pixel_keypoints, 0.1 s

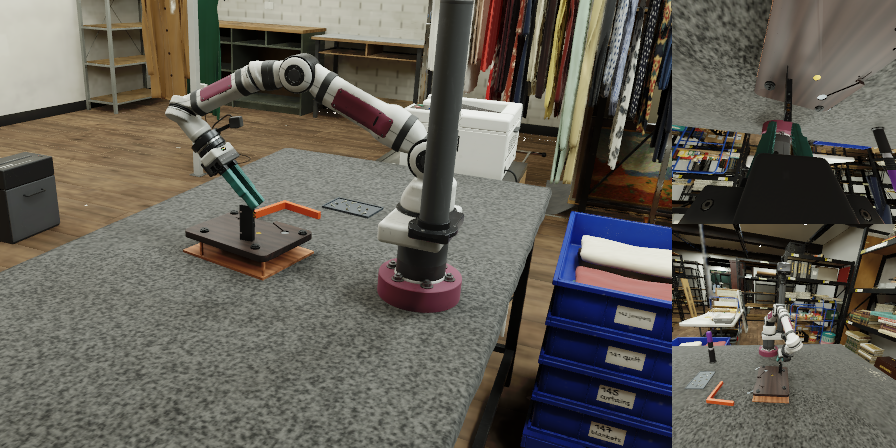R -173 -49 1344, 62 78 8, 30 -33 90, 22. Camera 587, 4 -93 -36

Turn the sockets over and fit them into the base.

R376412471414477497421459492
